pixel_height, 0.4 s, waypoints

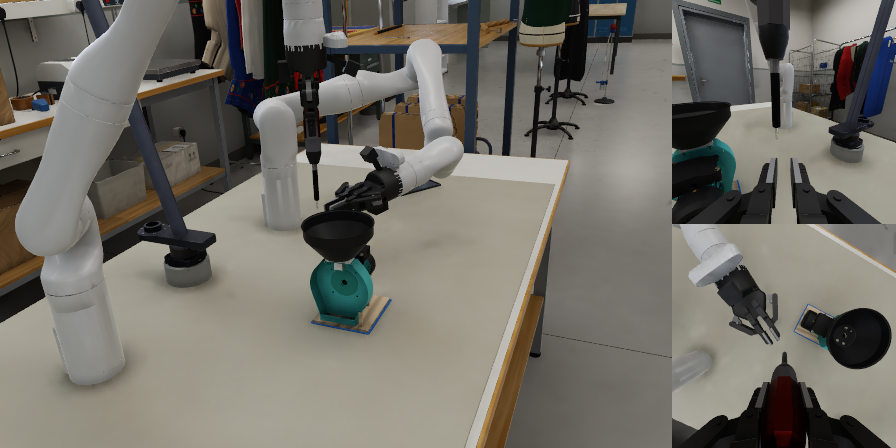R -62 256 1089, 0 100 1, 5 1 -100, 30. L -23 442 1128, -82 12 -56, -57 0 82, 14. Camera 605, -2 39 92, 100 6 0

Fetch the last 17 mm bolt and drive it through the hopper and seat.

R326106400500534500470 L356153251500500500500
